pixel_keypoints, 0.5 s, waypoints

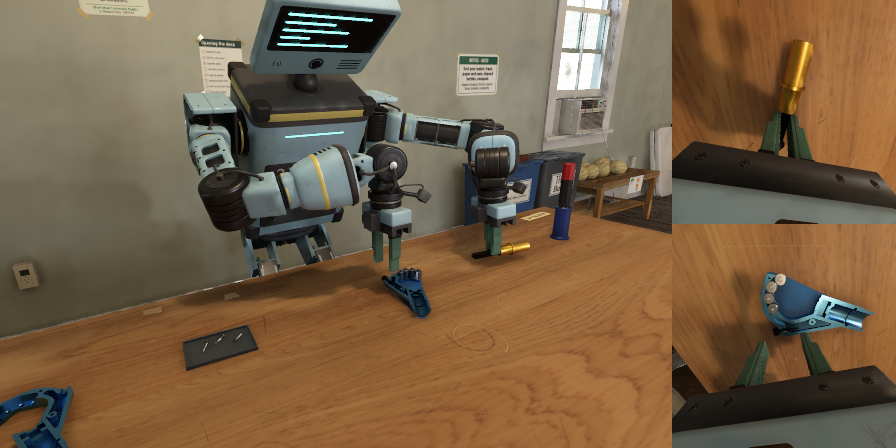R 106 78 808, 5 95 30, 47 24 -85, 46. L 381 58 923, 14 94 31, 19 29 -94, 11. Base. Camera 1143, -5 -95 -29

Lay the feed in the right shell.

R490489394492568407495590390 L638451429638530437639525425 B500500500
